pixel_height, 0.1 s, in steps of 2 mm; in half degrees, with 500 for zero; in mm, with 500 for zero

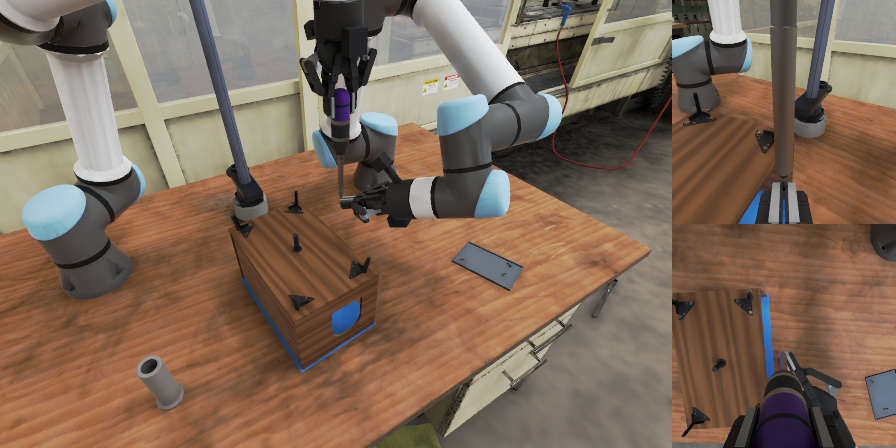R 4 210 591, 1 100 1, 85 -1 52, 34. L 25 419 579, -80 38 47, 50 0 86, 2. Camera 1394, -1 64 77, 100 2 0

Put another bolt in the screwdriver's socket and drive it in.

R339104589500500500490 L350201488500500500498
